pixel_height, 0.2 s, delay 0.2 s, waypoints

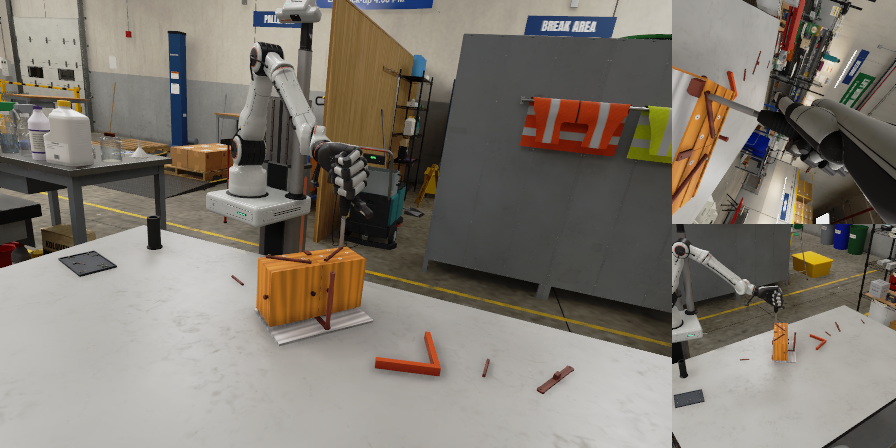R 21 207 867, -21 34 -92, 97 -3 -23, 0, tips 91 136 113, 31 50 89, 7 51 78, -17 52 68, -42 61 68. Base. Camera 503, 3 30 95, 100 -10 0

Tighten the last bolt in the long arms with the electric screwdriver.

R335200291499500501500t499500501i500500498m500503500r500502499l500500500 B500500500
